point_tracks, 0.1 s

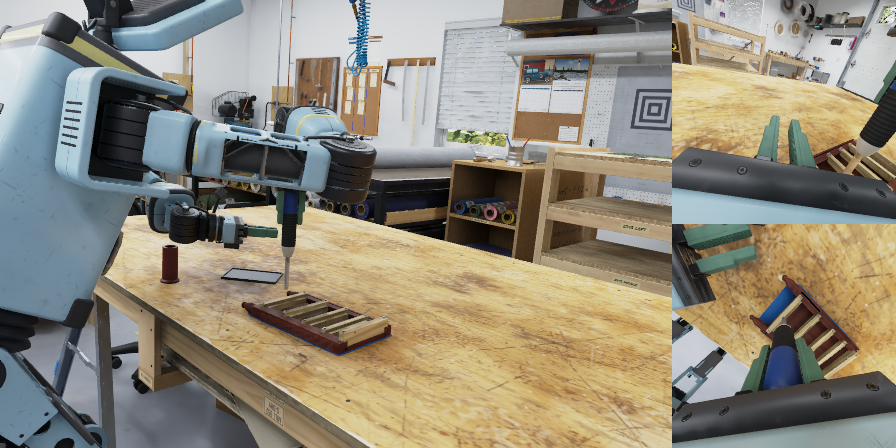R -102 -12 1247, -7 98 19, 97 2 23, 32. L -155 21 1380, 97 9 24, 22 18 -96, 14. Base. Camera 447, 6 -98 -19
0: (291.8, 163.3, 1.225)
1: (277.1, 217.4, 1.241)
2: (300.5, 218.0, 1.253)
10: (221.5, 227.4, 1.351)
11: (272.2, 232.9, 1.364)
12: (270.6, 230.2, 1.396)
base: (0.000, 0.000, 0.000)

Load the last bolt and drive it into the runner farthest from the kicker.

0: (304.6, 163.3, 1.250)
1: (297.3, 216.5, 1.271)
2: (306.1, 216.7, 1.275)
10: (221.3, 227.5, 1.351)
11: (272.0, 233.1, 1.364)
12: (270.5, 230.4, 1.396)
